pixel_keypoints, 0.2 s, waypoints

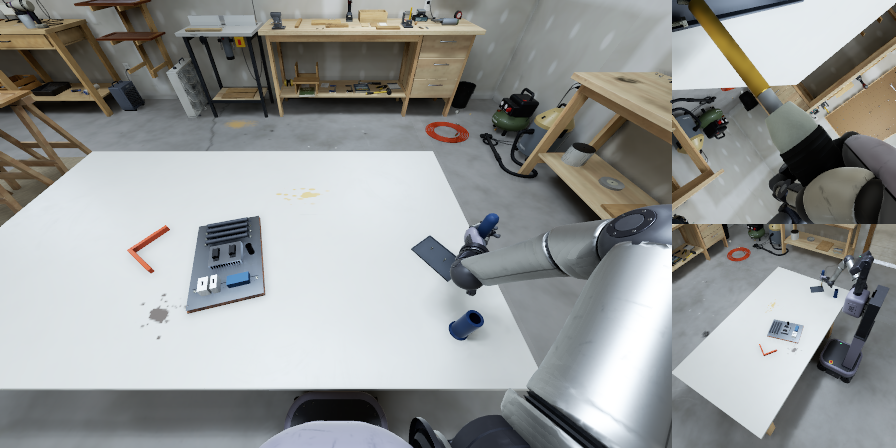R 434 35 636, 96 -15 24, -28 -61 74, 0, tips 14 55 98, 17 60 105, 4 32 102, -11 49 102. Base. Head 0 50. Camera 1409, 0 -65 -76

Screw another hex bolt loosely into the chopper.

R621532495657519506651512505t502514492i500493499m501495497r500501500 B500499500
